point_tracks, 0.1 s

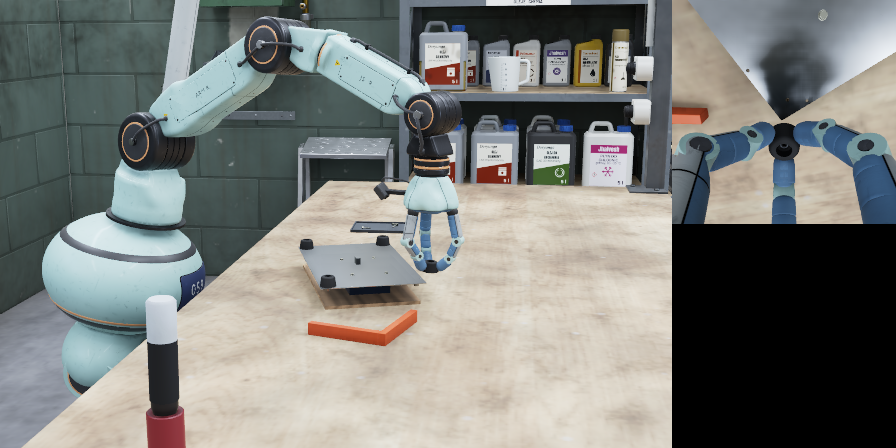R 159 63 1619, 0 98 20, 82 -11 56, 20, tips 0 -17 147, 15 8 146, -17 10 147. Base. Camera 1244, -1 -98 -21
0: (430.1, 190.7, 1.595)
1: (419.4, 261.8, 1.608)
2: (437.5, 258.6, 1.630)
3: (0.000, -0.017, 0.147)
4: (0.015, 0.008, 0.146)
5: (-0.017, 0.010, 0.147)
base: (0.000, 0.000, 0.000)

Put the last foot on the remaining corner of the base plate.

0: (429.1, 190.6, 1.594)
1: (422.8, 261.1, 1.612)
2: (434.2, 258.9, 1.626)
3: (-0.001, -0.010, 0.144)
4: (0.010, 0.005, 0.143)
5: (-0.010, 0.004, 0.144)
